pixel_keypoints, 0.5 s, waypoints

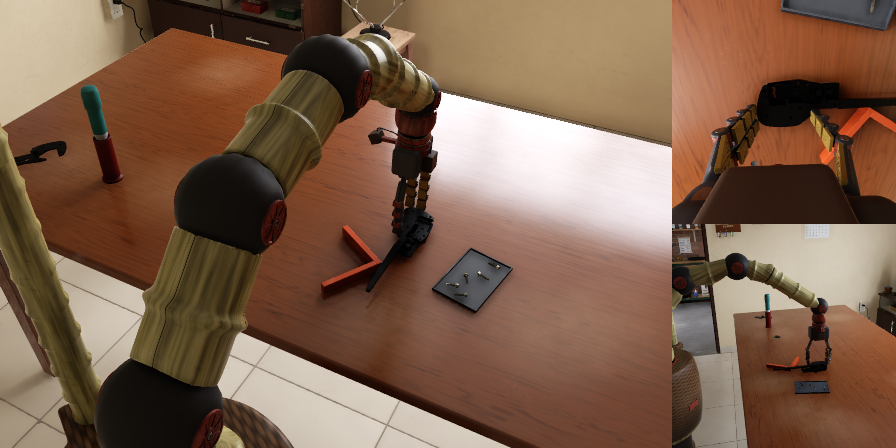R 149 -21 1360, 0 77 64, -47 57 -68, 84. Base. Camera 901, 0 -76 -65

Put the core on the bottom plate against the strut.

R575415501578468499561505504 B500499500
